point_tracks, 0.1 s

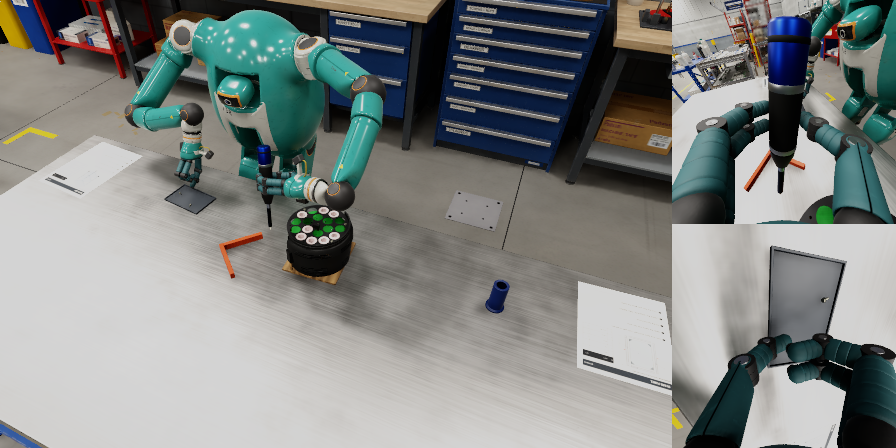R -488 -139 1602, -12 90 41, -38 34 -86, 0, tips 0 0 146, 12 11 108, -12 11 109. L -179 -120 1233, -80 -23 55, 60 -35 72, 28, tips 0 23 145, 12 -22 146, -12 -22 146. Base. Camera 1007, -1 -74 -67
0: (191.3, 147.8, 1.552)
1: (193.3, 181.2, 1.611)
2: (189.5, 182.8, 1.593)
3: (0.000, 0.000, 0.146)
4: (0.012, 0.011, 0.108)
5: (-0.012, 0.011, 0.109)
10: (301.5, 185.8, 1.167)
11: (272.9, 174.7, 1.251)
12: (260.0, 179.8, 1.216)
13: (0.000, 0.023, 0.145)
14: (0.012, -0.022, 0.146)
15: (-0.012, -0.022, 0.146)
base: (0.000, 0.000, 0.000)

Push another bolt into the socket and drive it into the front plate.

0: (191.4, 147.9, 1.553)
1: (193.4, 181.3, 1.612)
2: (189.6, 182.8, 1.594)
4: (0.012, 0.012, 0.109)
10: (320.1, 185.8, 1.160)
11: (282.9, 172.2, 1.219)
12: (275.6, 178.3, 1.195)
13: (0.000, -0.002, 0.134)
14: (0.012, -0.002, 0.139)
15: (-0.012, -0.002, 0.138)
